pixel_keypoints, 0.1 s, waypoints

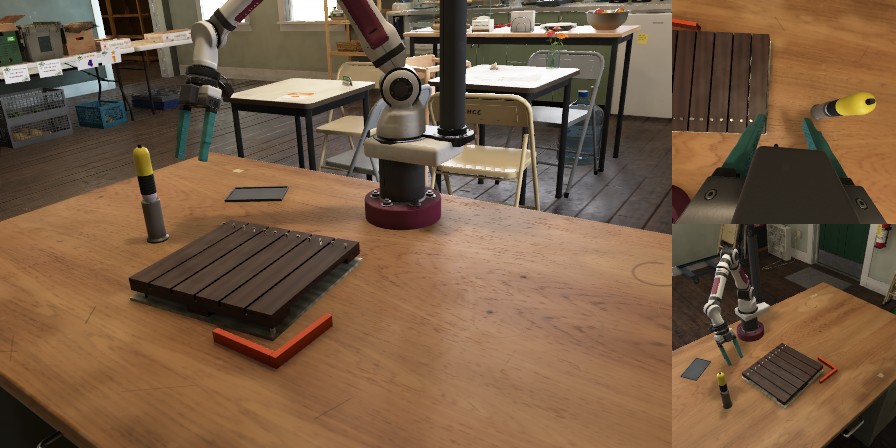R -294 -142 1204, -15 99 2, -84 -14 53, 56. Camera 506, -7 -92 -38

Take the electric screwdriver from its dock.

R345275488351366497329362503
